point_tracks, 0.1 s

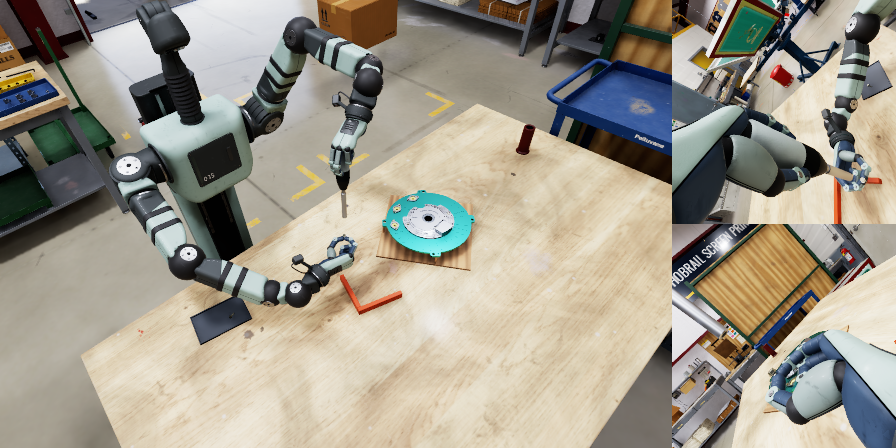R 24 35 1131, 15 -81 56, 98 6 -17, 0, tips 16 34 91, 16 45 92, 5 38 53, -9 36 47. L 16 -135 996, 1 80 60, 49 -52 69, 27, tips 12 -19 105, 20 -59 105, 5 -59 106, -9 -37 47. Base. Camera 983, -7 -69 -72
0: (337.2, 274.6, 1.064)
1: (340.0, 235.5, 1.133)
2: (347.3, 236.0, 1.130)
3: (0.016, 0.034, 0.091)
4: (0.016, 0.045, 0.092)
5: (0.005, 0.038, 0.053)
6: (-0.009, 0.036, 0.047)
10: (341.7, 119.3, 0.924)
11: (346.2, 162.6, 1.012)
12: (336.8, 171.0, 0.980)
13: (0.012, -0.019, 0.105)
14: (0.020, -0.059, 0.105)
15: (0.005, -0.059, 0.106)
16: (-0.009, -0.037, 0.047)
base: (0.000, 0.000, 0.000)

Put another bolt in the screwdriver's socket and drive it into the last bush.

0: (338.6, 273.5, 1.066)
1: (341.2, 234.3, 1.134)
2: (348.6, 234.8, 1.131)
3: (0.017, 0.045, 0.085)
4: (0.018, 0.034, 0.085)
5: (0.005, 0.037, 0.053)
6: (-0.008, 0.036, 0.047)
10: (341.5, 118.9, 0.924)
11: (344.6, 163.7, 1.006)
12: (338.2, 169.3, 0.984)
13: (0.014, -0.048, 0.094)
14: (0.017, -0.044, 0.100)
15: (0.004, -0.043, 0.100)
16: (-0.008, -0.036, 0.047)
